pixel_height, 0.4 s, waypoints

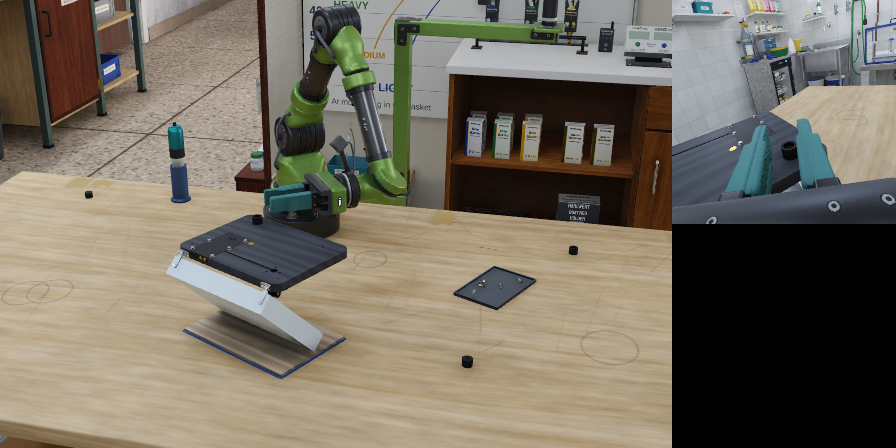R -117 631 1552, -94 0 -35, -35 0 94, 26. Camera 840, 0 40 92, 100 1 0

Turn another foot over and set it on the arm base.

R274198212499500498500
